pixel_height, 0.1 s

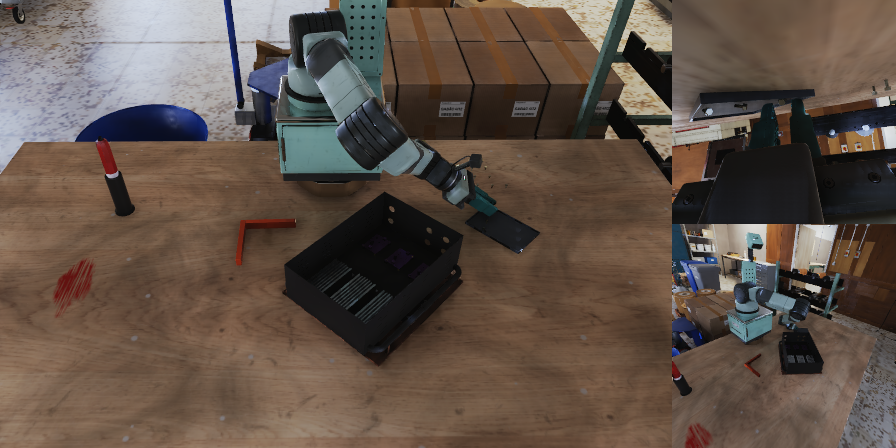R 377 872 1018, 81 57 -9, 11 0 99, 16. Camera 897, 0 67 74, 100 0 0

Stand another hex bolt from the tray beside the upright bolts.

R488207022500500500501
